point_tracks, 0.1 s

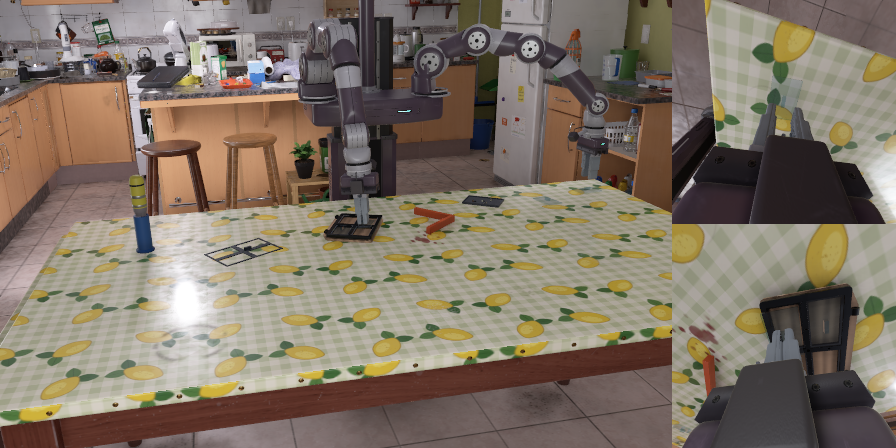R 73 -15 1720, 10 96 26, -97 3 26, 5. L 820 -162 2061, 2 94 33, 27 31 -91, 24. Base. Camera 602, -3 -94 -33
0: (358.3, 173.9, 1.689)
1: (366.6, 217.4, 1.717)
2: (357.8, 217.7, 1.723)
10: (592.5, 136.2, 2.021)
11: (592.7, 174.5, 2.041)
12: (584.2, 171.2, 2.081)
base: (0.000, 0.000, 0.000)

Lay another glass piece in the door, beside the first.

0: (358.3, 174.3, 1.690)
1: (365.8, 217.8, 1.717)
2: (358.6, 218.1, 1.722)
10: (592.4, 136.2, 2.021)
11: (592.7, 174.5, 2.040)
12: (584.2, 171.2, 2.080)
